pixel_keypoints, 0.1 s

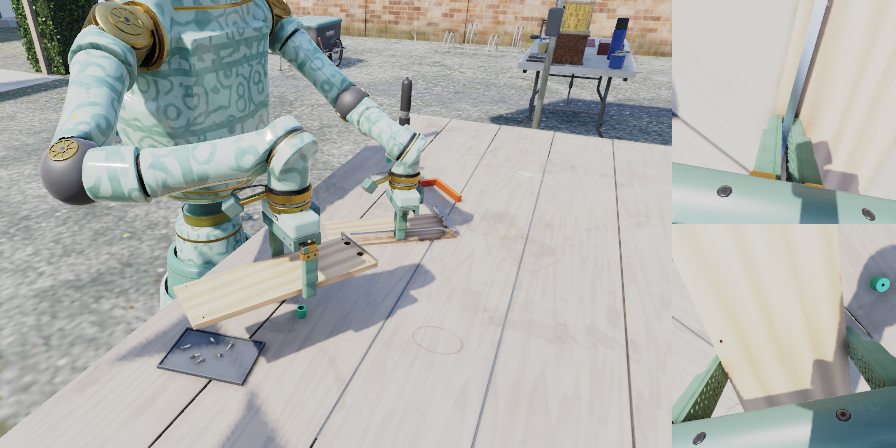R -70 78 785, 0 88 48, -52 -41 75, 103. L 147 20 1122, -1 88 48, -15 -47 87, 6. Base. Camera 577, 0 -88 -48

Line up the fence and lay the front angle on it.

R453470500472596505441545495 L566441500560509497562514503 B500500500
